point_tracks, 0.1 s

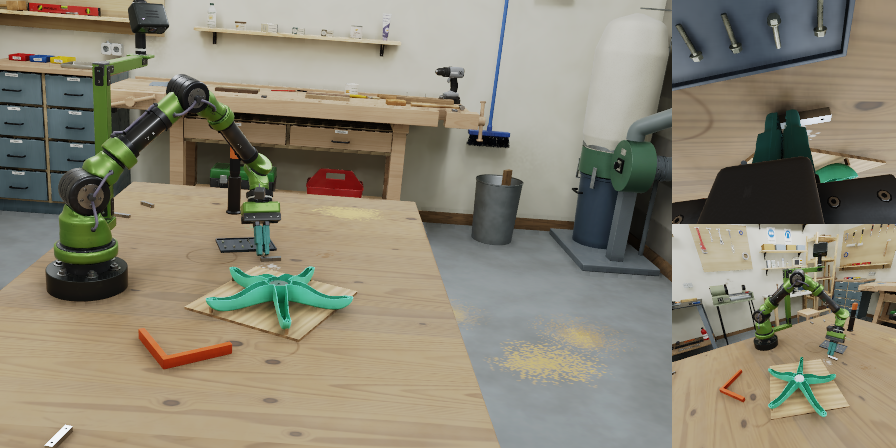R -186 67 1753, 7 99 -16, 95 -2 30, 6. Camera 626, 7 -95 -30
0: (259.1, 203.2, 1.772)
1: (256.7, 249.7, 1.749)
2: (266.9, 249.4, 1.757)

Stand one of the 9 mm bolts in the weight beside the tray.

0: (259.4, 203.4, 1.773)
1: (258.1, 249.9, 1.751)
2: (266.0, 249.6, 1.757)
